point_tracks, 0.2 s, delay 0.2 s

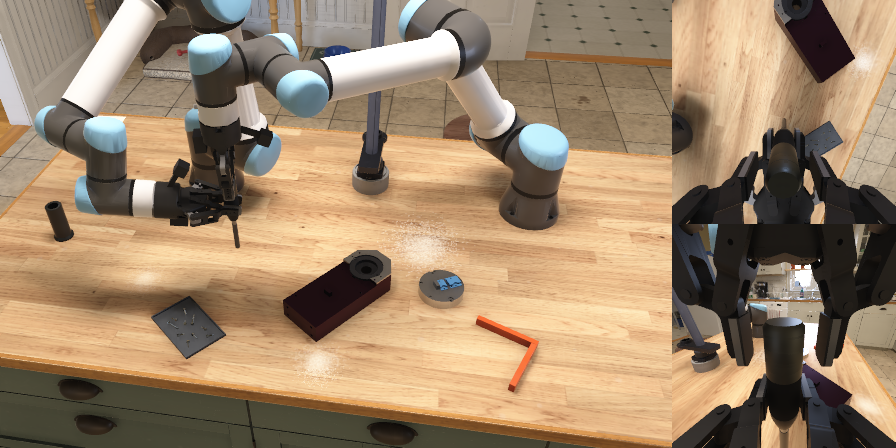R -220 -40 1305, 98 6 18, 10 63 -77, 30. L -216 -84 1269, 1 77 64, 10 63 -77, 55. Camera 1025, -1 -77 -64
0: (169.0, 199.5, 1.283)
1: (229.0, 196.2, 1.324)
2: (228.3, 210.9, 1.286)
10: (220.1, 129.5, 1.192)
11: (227.3, 192.2, 1.240)
12: (228.4, 170.4, 1.297)

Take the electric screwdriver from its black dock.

0: (169.0, 199.4, 1.283)
1: (229.0, 197.5, 1.320)
2: (228.4, 209.3, 1.289)
10: (220.1, 129.2, 1.192)
11: (227.5, 186.0, 1.255)
12: (228.0, 175.8, 1.282)
